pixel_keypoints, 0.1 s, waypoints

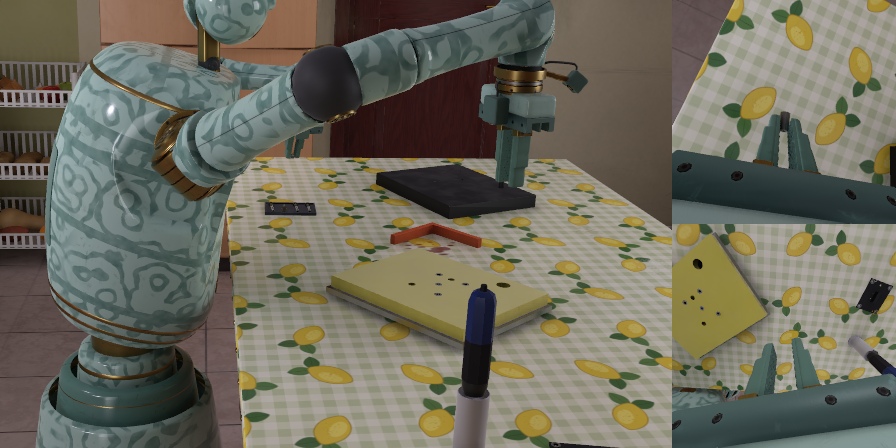R 243 -68 1295, -4 95 31, 43 29 -85, 20. L -104 -172 2216, -18 70 69, 95 -7 32, 11. Base. Camera 617, 4 -95 -31

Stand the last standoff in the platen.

R680300500664422498679431501 L474342467470404466462405467 B500499500
